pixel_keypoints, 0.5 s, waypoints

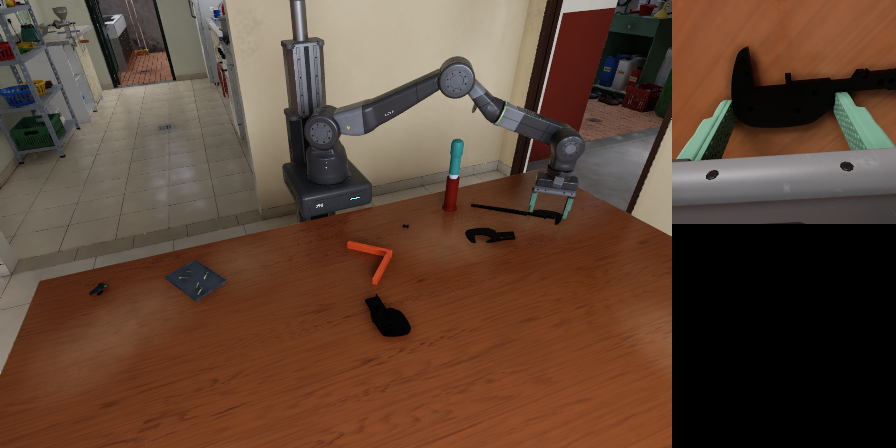R 667 -40 1268, 4 83 55, -92 -18 34, 85. Base. Camera 703, -4 -84 -55

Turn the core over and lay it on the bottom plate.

R719423491726479493693471491
